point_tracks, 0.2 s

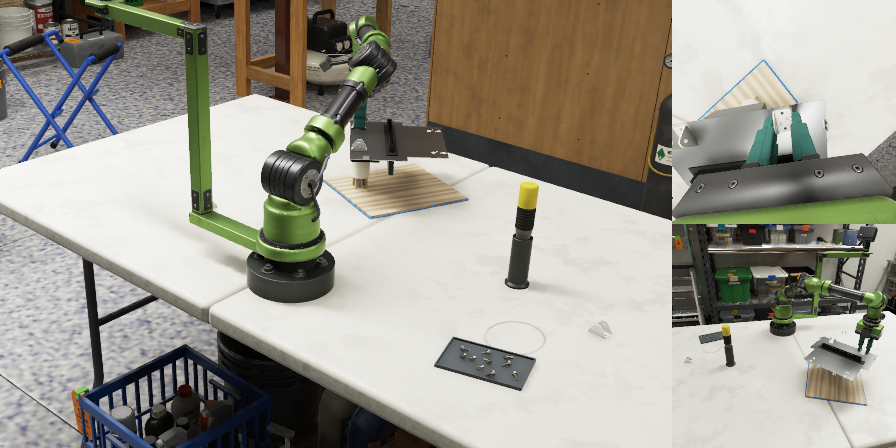R 56 -246 2186, -4 91 42, 1 -42 91, 22. Camera 1618, 3 -90 -43
0: (361.1, 71.6, 2.136)
1: (358.5, 123.2, 2.167)
2: (358.4, 117.7, 2.205)

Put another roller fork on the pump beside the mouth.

0: (360.9, 72.0, 2.137)
1: (358.2, 122.0, 2.178)
2: (358.1, 119.4, 2.196)
